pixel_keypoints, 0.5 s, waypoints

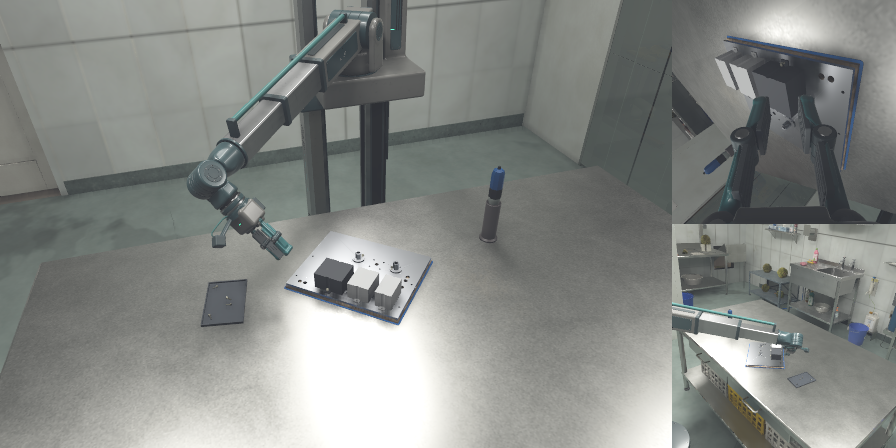R -126 60 1166, 69 69 23, -57 33 75, 24. Base. Camera 831, -4 -82 -57

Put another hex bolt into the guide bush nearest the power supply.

R375496513415548492417545507
